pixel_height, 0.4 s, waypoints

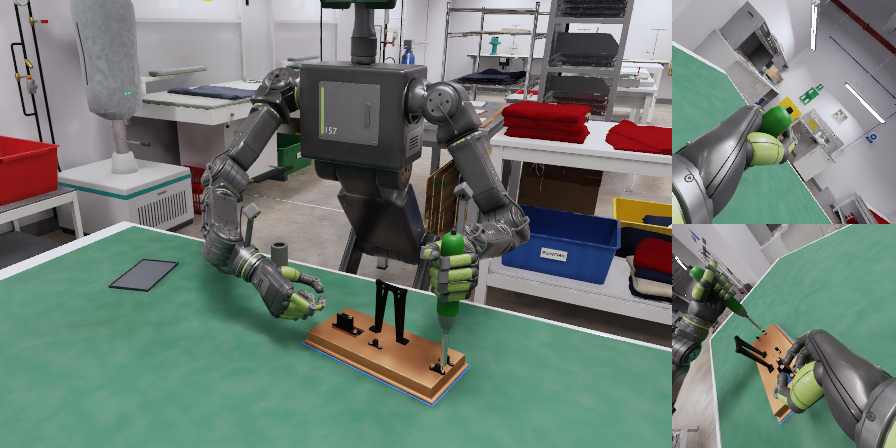R -13 476 870, 92 34 20, 13 20 -97, 5, tips 18 33 106, 18 62 108, 6 43 74, -10 40 66, -21 39 59. L 122 331 691, -85 -7 -52, -52 13 84, 0, tips 35 -63 103, 20 -36 70, 5 -35 69, -9 -31 65, -22 -30 63. Base. Camera 562, 0 36 93, 100 -1 0

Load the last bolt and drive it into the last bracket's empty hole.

R325296086500500500499t500500500i500500500m500500500r500500500l500500500 L417270228500500499500t499498498i501492486m499488490r499487489l501490485 B500500500
